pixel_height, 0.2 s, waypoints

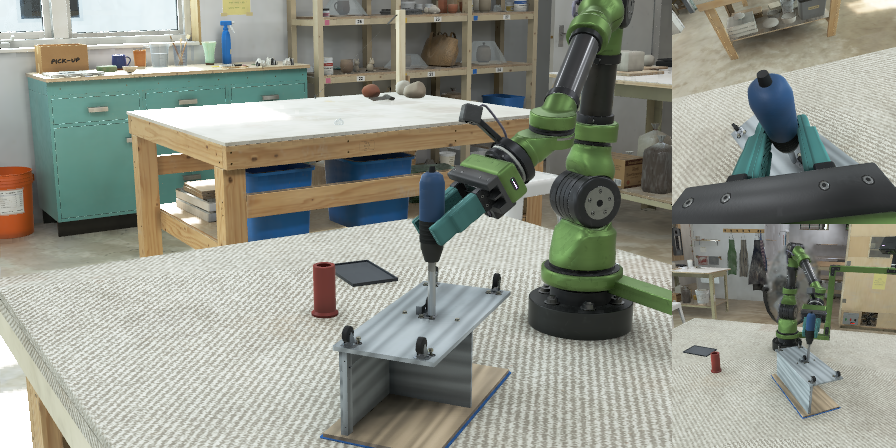R 120 292 1204, -76 53 -36, -43 0 90, 33. Camera 540, 0 23 97, 100 2 0

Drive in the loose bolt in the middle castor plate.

R434227248499500500467
